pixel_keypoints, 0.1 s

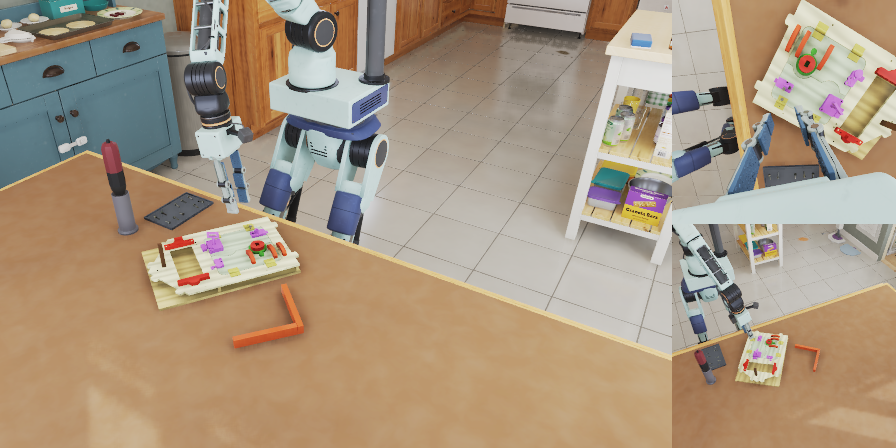R -225 -57 1332, 15 85 50, -37 51 -77, 40. Base. Camera 773, 0 -84 -54

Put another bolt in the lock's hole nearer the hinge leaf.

R387384494402443503386465500 B500500500
